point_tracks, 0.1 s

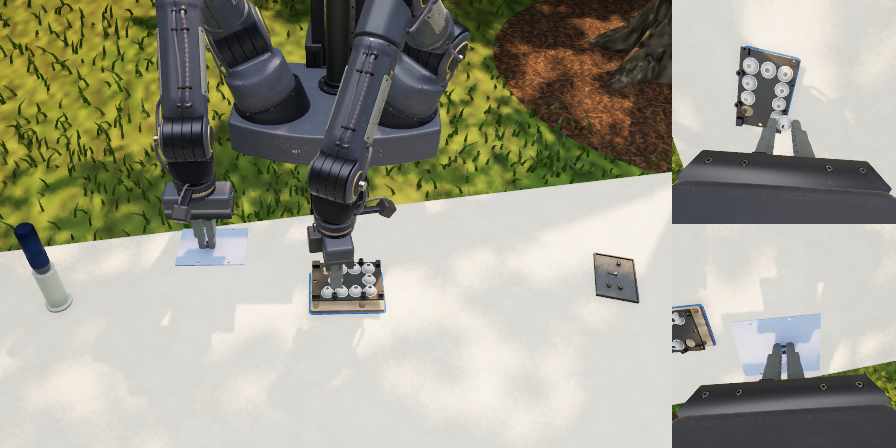R -231 30 1107, 0 72 69, -100 1 -1, 7. L -3 91 1094, -1 72 69, 15 68 -71, 21. Base. Camera 920, 0 -72 -69
0: (195.7, 188.7, 1.024)
1: (213.6, 239.6, 1.107)
2: (198.6, 239.7, 1.107)
10: (334.1, 225.4, 1.011)
11: (335.3, 283.0, 1.079)
12: (331.9, 265.6, 1.109)
base: (0.000, 0.000, 0.000)

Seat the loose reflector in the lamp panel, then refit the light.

0: (196.0, 188.8, 1.024)
1: (211.8, 239.7, 1.107)
2: (200.6, 239.8, 1.107)
10: (328.4, 209.9, 1.043)
11: (329.3, 266.1, 1.113)
12: (327.5, 250.9, 1.140)
